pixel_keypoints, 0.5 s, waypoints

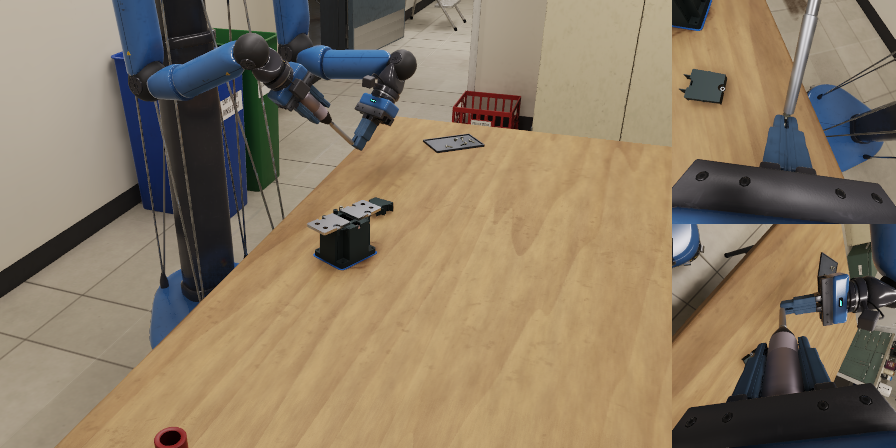R -41 -260 1632, 61 45 65, 54 -84 8, 35. L 54 -199 1754, -49 87 -2, -64 -34 69, 3. Base. Camera 737, -2 -89 -46

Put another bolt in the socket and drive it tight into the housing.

R450289505479347505490321504 L544315499517375501525380498 B500500500
